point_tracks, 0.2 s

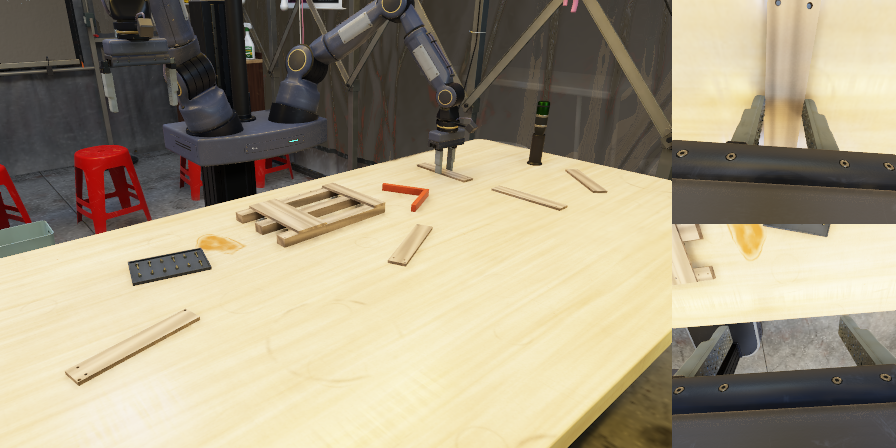R -387 -246 1013, 0 92 40, -77 25 -58, 110. L 337 -174 1563, 0 92 40, -83 22 -51, 38. Base. Camera 477, 0 -92 -40
0: (134.2, 38.2, 0.966)
1: (174.3, 98.0, 1.051)
2: (110.1, 104.9, 0.976)
10: (446.2, 129.2, 1.516)
11: (436.2, 168.9, 1.548)
12: (449.5, 165.8, 1.578)
base: (0.000, 0.000, 0.000)

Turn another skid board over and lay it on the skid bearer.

0: (136.5, 38.0, 0.968)
1: (177.7, 96.4, 1.056)
2: (115.4, 105.6, 0.978)
10: (446.2, 127.9, 1.515)
11: (437.2, 167.5, 1.549)
12: (448.7, 164.9, 1.575)
